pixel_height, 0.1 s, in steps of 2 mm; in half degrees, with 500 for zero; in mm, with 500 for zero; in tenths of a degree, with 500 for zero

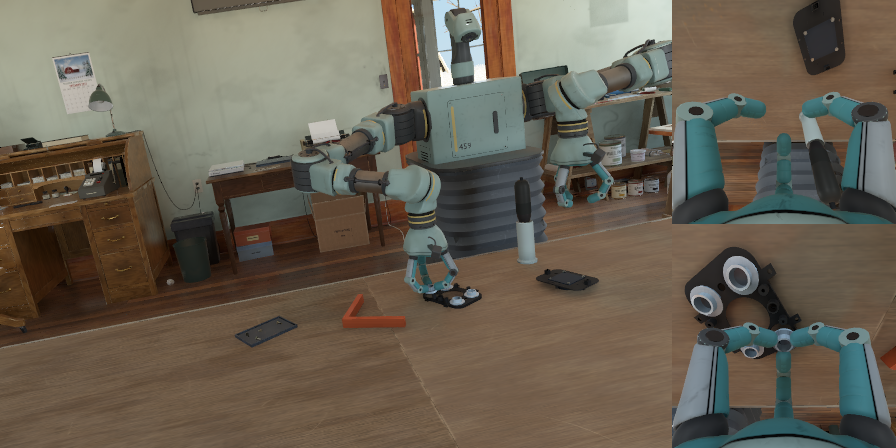R 141 468 1139, 0 100 0, -92 0 39, 17, tips 0 -17 132, 15 8 132, -15 8 132. L 485 329 1170, 0 100 0, -80 0 -61, 44, tips 0 30 133, 26 -15 132, -26 -15 132. Base. Camera 1247, -4 24 97, 99 15 0

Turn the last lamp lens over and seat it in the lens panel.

R431293384500500500497t500501500i498500499m502500499 L575202459500500500499t500500500i500499500m500501500 B500500500
